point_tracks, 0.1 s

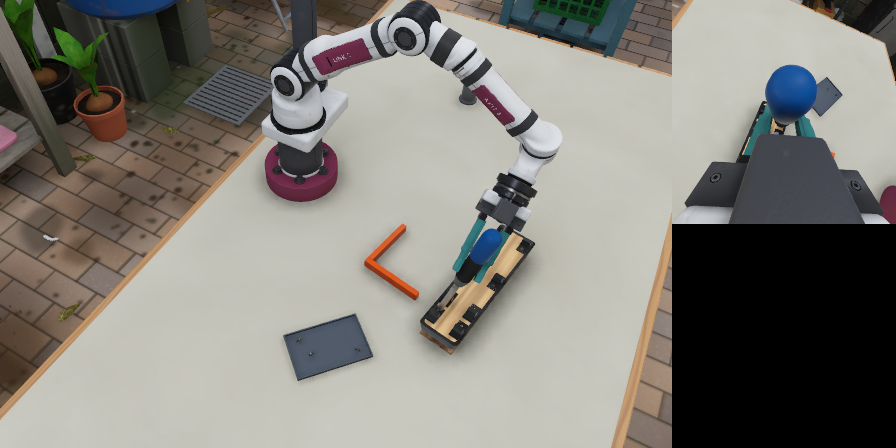R 229 80 1003, -46 88 14, -88 -47 10, 29. Camera 1764, 1 -63 -78
0: (502.6, 207.7, 0.986)
1: (480.8, 276.0, 1.001)
2: (455.2, 262.3, 1.005)

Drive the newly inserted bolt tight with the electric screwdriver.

0: (502.4, 208.2, 0.987)
1: (473.1, 272.4, 1.003)
2: (462.6, 266.8, 1.005)
